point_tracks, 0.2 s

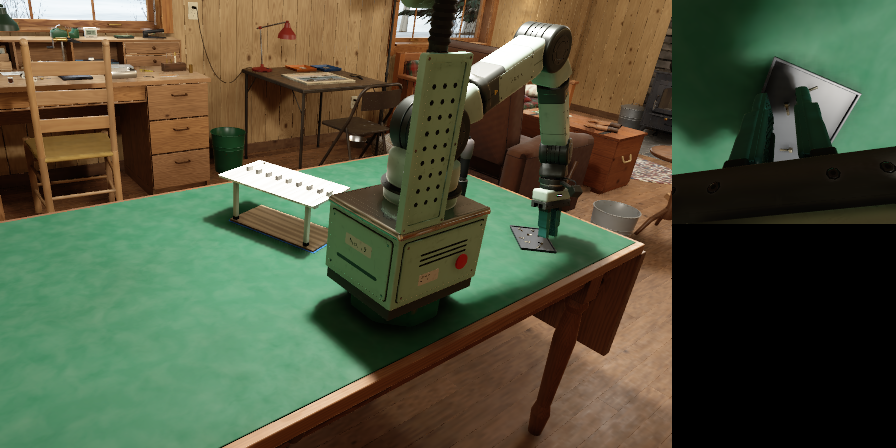R 581 22 1439, 1 96 26, -89 13 -44, 23. Camera 1392, 8 -90 -42
0: (551.1, 188.1, 1.408)
1: (552.4, 230.0, 1.449)
2: (541.4, 232.2, 1.430)

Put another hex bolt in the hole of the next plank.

0: (550.0, 192.3, 1.413)
1: (550.3, 234.1, 1.452)
2: (541.6, 235.9, 1.437)
